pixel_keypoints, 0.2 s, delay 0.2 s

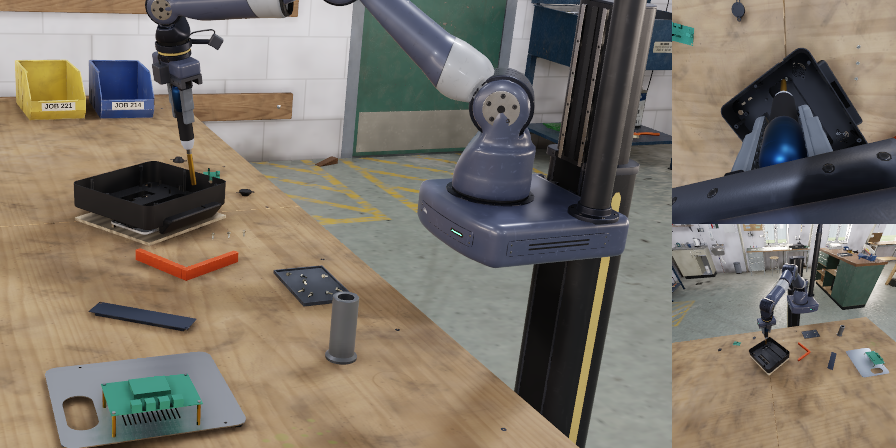R -304 -218 1881, 5 87 49, 61 37 -70, 34. Base. Camera 664, 8 -94 -33

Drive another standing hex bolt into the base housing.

R362215518358303501363306513 B500500500
